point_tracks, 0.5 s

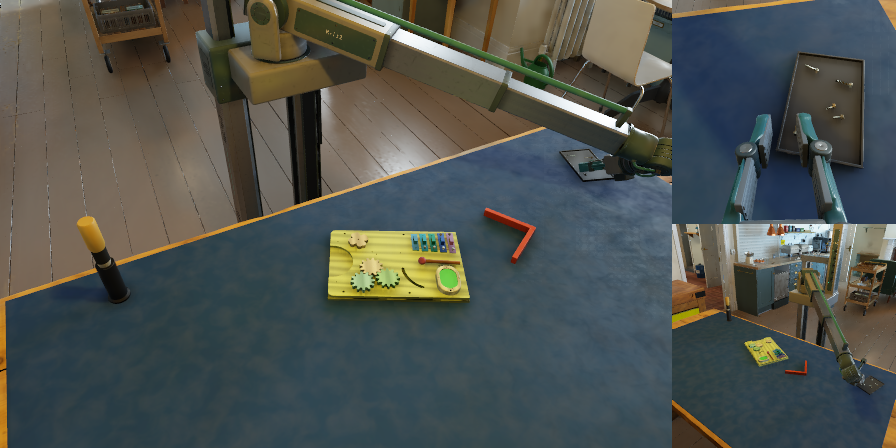R 705 -162 1394, -28 -2 96, 94 -23 27, 24. Base. Camera 872, 0 -74 -67
0: (624.4, 160.6, 1.279)
1: (582.1, 166.4, 1.388)
2: (594.8, 163.2, 1.400)
base: (0.000, 0.000, 0.000)

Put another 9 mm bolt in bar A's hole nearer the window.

0: (623.2, 170.5, 1.295)
1: (583.0, 169.5, 1.405)
2: (595.7, 166.9, 1.414)
